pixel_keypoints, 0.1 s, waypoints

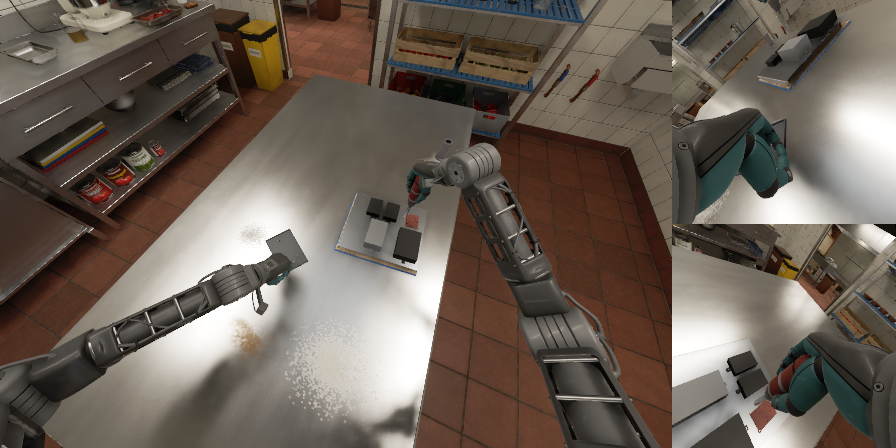R 236 -91 667, -1 56 83, -20 -81 54, 27, tips 14 24 124, 23 66 125, 6 66 125, -10 43 55. L -168 167 720, -4 47 88, -61 69 -40, 0, tips 18 -39 106, 19 -52 108, 7 -44 69, -10 -42 61. Base. Head 0 58. Camera 1476, 0 -52 -85

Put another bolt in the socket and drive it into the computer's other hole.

R592404494580458500575447488t503530490i498485495m499485494r500500500 L438568483444586488449580486t500499499i500501499m500500498r500500499 E500503
